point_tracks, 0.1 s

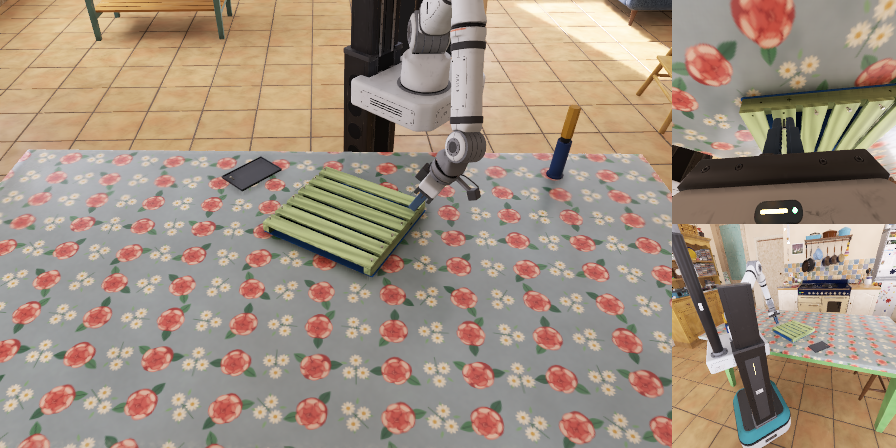R 199 -50 1376, -38 54 75, -53 54 -66, 6. Base. Camera 1672, 0 -77 -64
0: (439.7, 174.1, 1.287)
1: (416.7, 200.6, 1.385)
2: (412.3, 205.9, 1.368)
base: (0.000, 0.000, 0.000)

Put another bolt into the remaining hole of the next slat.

0: (439.6, 175.1, 1.288)
1: (416.2, 202.1, 1.385)
2: (412.7, 206.2, 1.371)
base: (0.000, 0.000, 0.001)
